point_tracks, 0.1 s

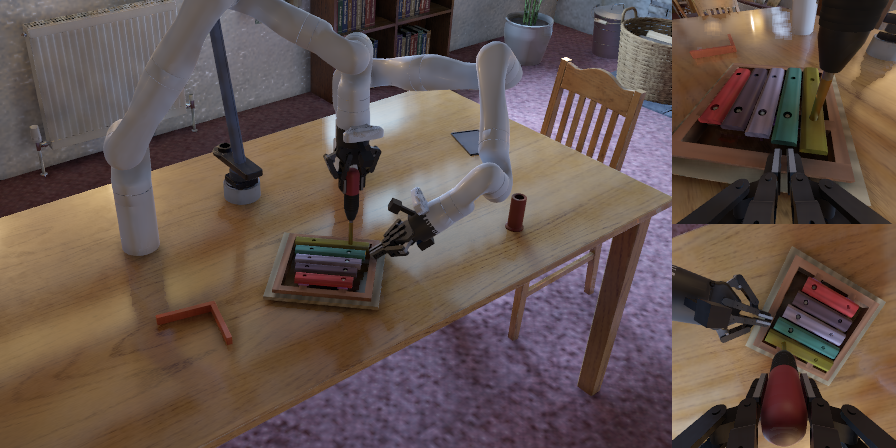R 37 -98 1810, -1 84 54, -94 18 -30, 35. L 105 62 1868, -80 50 32, -1 -55 84, 6. Camera 1126, 2 -83 -55
0: (352.0, 133.6, 1.745)
1: (362.0, 178.5, 1.818)
2: (339.9, 182.5, 1.802)
10: (421.3, 223.6, 1.829)
11: (378.9, 245.8, 1.878)
12: (379.5, 252.1, 1.857)

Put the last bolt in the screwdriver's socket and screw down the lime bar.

0: (351.2, 136.1, 1.748)
1: (354.3, 182.0, 1.816)
2: (346.3, 183.5, 1.810)
10: (421.1, 224.5, 1.830)
11: (378.8, 246.6, 1.881)
12: (379.5, 253.4, 1.857)
